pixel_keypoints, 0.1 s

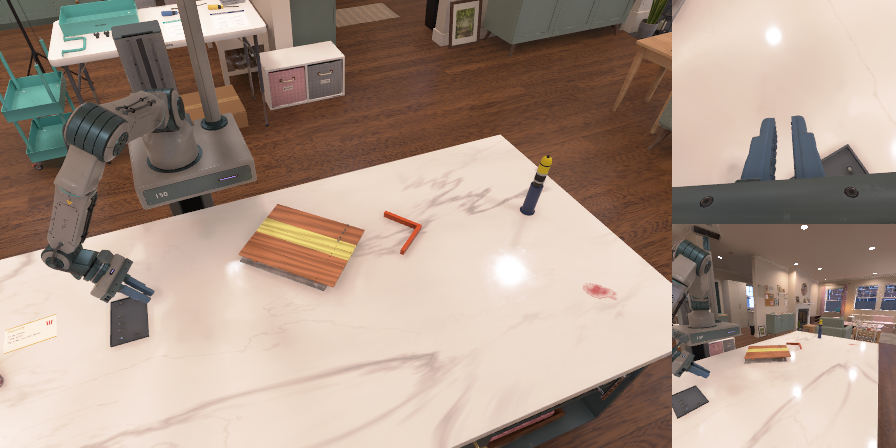R -494 186 1182, 74 53 42, -11 71 -69, 12. Base. Camera 1047, -1 -71 -70

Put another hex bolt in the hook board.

R255584496304603497300618497 B500500500
